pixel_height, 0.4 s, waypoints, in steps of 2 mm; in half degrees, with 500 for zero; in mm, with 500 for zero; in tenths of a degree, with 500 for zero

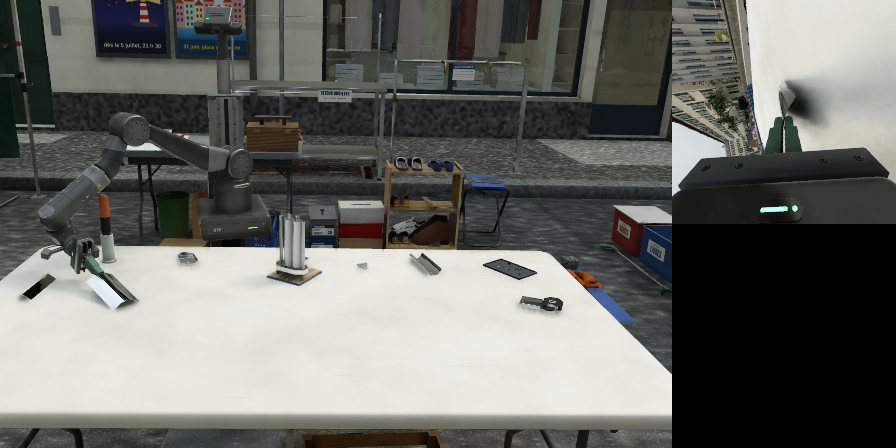R -678 700 1649, 70 37 -61, -27 93 24, 3. Base. Camera 1518, 1 31 95, 100 -2 0

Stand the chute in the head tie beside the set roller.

R098269413495500494502 B500500500
